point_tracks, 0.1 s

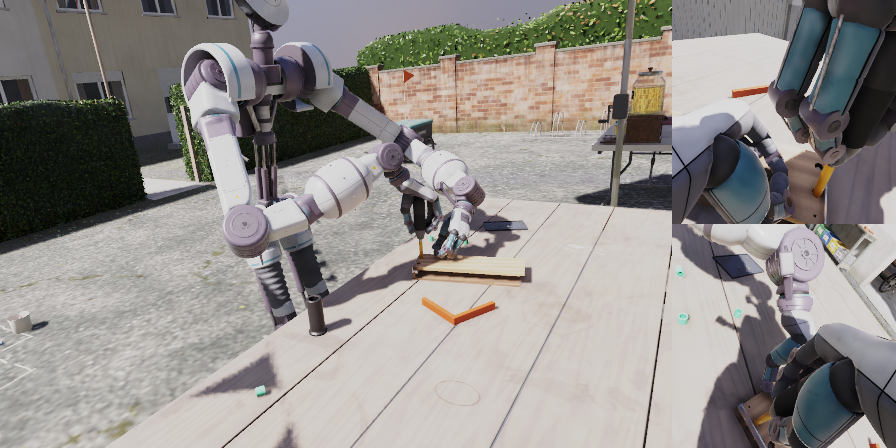R 257 11 1359, 2 96 28, 99 -5 12, 25, tips 21 35 153, 34 79 153, 9 82 153. L 311 99 1373, -55 82 18, -12 -29 95, 0, tips 24 -51 132, 28 -66 135, 9 -55 86. Base. Camera 1352, -11 -95 -31
0: (419.8, 188.3, 1.325)
1: (411.3, 227.0, 1.357)
2: (425.4, 226.2, 1.362)
3: (0.021, 0.035, 0.153)
4: (0.034, 0.079, 0.153)
5: (0.009, 0.082, 0.153)
10: (458.3, 223.5, 1.351)
11: (434.1, 253.8, 1.382)
12: (436.2, 256.1, 1.363)
13: (0.024, -0.051, 0.132)
14: (0.028, -0.066, 0.135)
15: (0.009, -0.055, 0.086)
base: (0.000, 0.000, 0.000)

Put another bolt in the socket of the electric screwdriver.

0: (420.0, 191.3, 1.327)
1: (413.5, 229.7, 1.359)
2: (422.9, 229.2, 1.363)
3: (0.025, 0.063, 0.143)
4: (0.032, 0.069, 0.151)
5: (0.008, 0.070, 0.148)
10: (458.7, 223.5, 1.350)
11: (434.4, 253.8, 1.382)
12: (436.6, 256.2, 1.362)
13: (0.025, -0.051, 0.132)
14: (0.028, -0.065, 0.135)
15: (0.009, -0.055, 0.085)
